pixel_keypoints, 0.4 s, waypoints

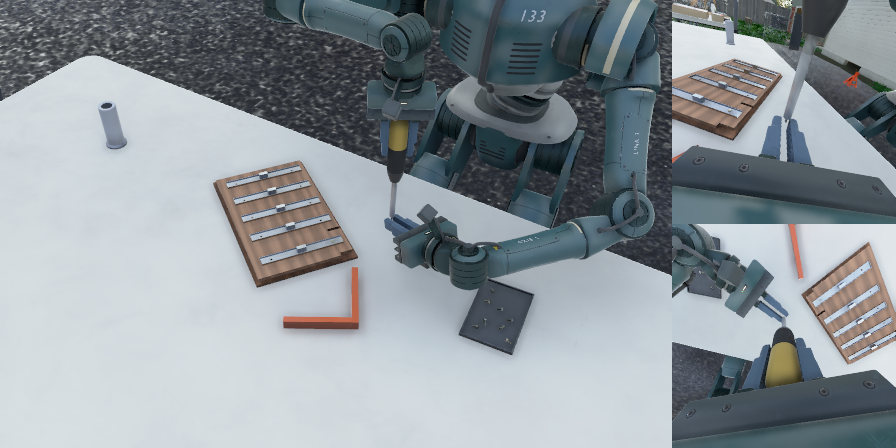R 107 -133 1155, 0 72 69, -100 -3 3, 33. L 111 -2 1265, -53 -36 77, 84 -37 40, 9. Base. Camera 1692, 1 -73 -68

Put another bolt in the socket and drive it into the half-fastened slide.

R563294498564383499553382498 L599535497566494498551503496 B500500500
